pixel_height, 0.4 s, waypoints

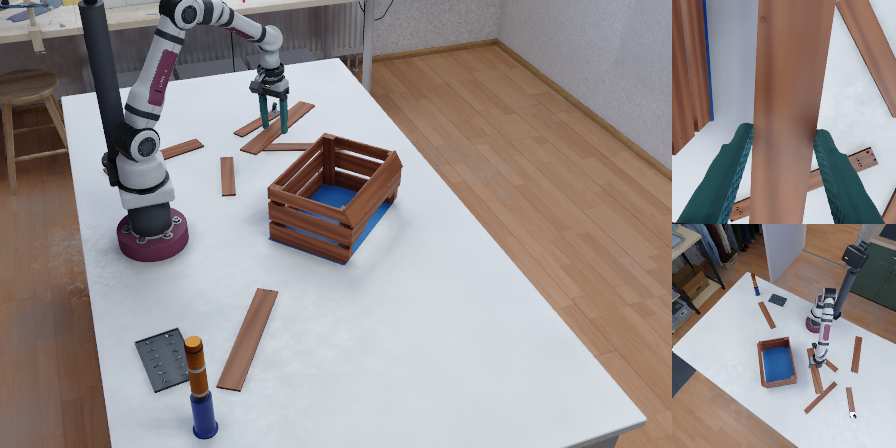R -145 974 1693, 3 100 -1, -87 3 49, 48. Camera 1144, 1 61 79, 100 -2 0

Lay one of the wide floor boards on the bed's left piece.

R318139199497499498490
